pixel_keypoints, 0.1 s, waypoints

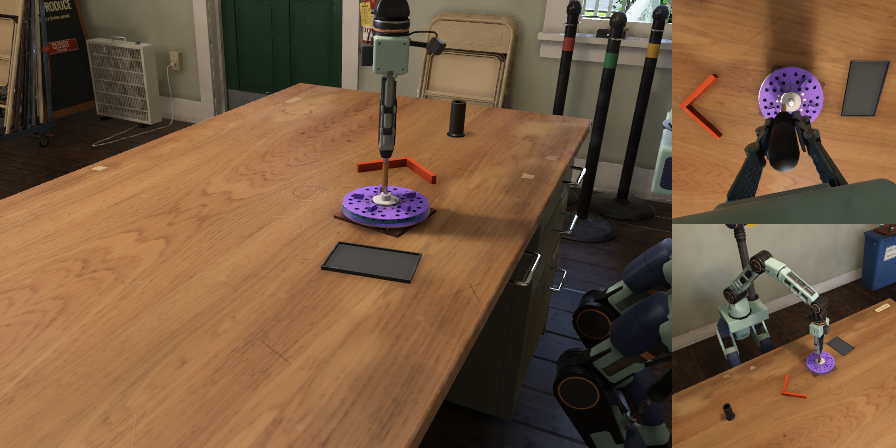R 94 -166 1192, -1 91 42, -4 42 -91, 32. Base. Camera 509, 1 -91 -42

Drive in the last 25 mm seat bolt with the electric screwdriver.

R552271502548366489549370513 B500499500
